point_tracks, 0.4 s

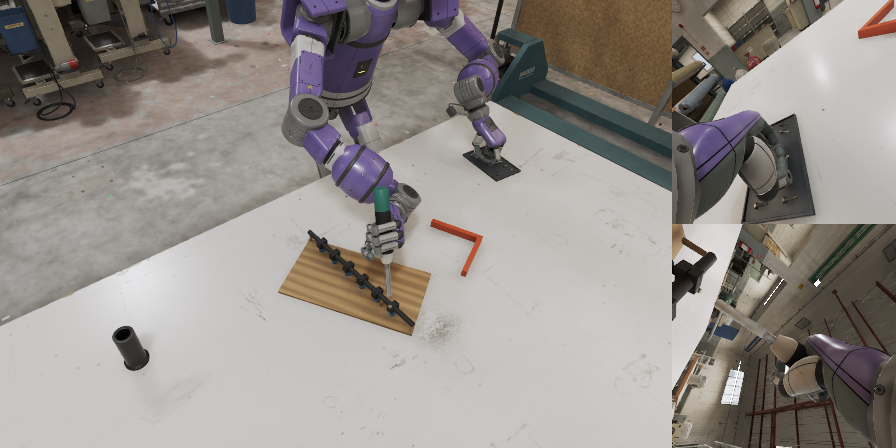R 42 44 895, -84 28 -46, 52 23 -82, 0, tips 35 63 103, 20 37 69, 5 36 68, -9 33 62. L 446 -184 1404, 1 74 68, -70 -48 53, 0, tips 18 -41 104, 19 -54 106, 6 -45 63, -10 -43 56. Base. Camera 1596, 1 -72 -69
0: (405.1, 228.1, 0.950)
1: (353.8, 244.7, 0.903)
2: (359.7, 247.5, 0.887)
3: (0.035, 0.063, 0.103)
4: (0.020, 0.037, 0.069)
5: (0.005, 0.036, 0.068)
6: (-0.009, 0.033, 0.062)
10: (491.5, 127.1, 1.323)
11: (480.1, 160.6, 1.409)
12: (485.8, 163.3, 1.398)
13: (0.018, -0.041, 0.104)
14: (0.019, -0.054, 0.106)
15: (0.006, -0.045, 0.063)
16: (-0.010, -0.043, 0.056)
base: (0.000, 0.000, 0.000)

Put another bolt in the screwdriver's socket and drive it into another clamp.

0: (405.2, 227.5, 0.949)
1: (353.8, 244.4, 0.903)
2: (359.6, 247.2, 0.886)
3: (0.034, 0.064, 0.102)
4: (0.021, 0.046, 0.057)
5: (0.005, 0.043, 0.057)
6: (-0.010, 0.043, 0.054)
10: (492.8, 122.1, 1.312)
11: (481.1, 156.1, 1.399)
12: (487.0, 158.9, 1.388)
13: (0.019, -0.044, 0.104)
14: (0.020, -0.050, 0.105)
15: (0.006, -0.044, 0.063)
16: (-0.010, -0.042, 0.056)
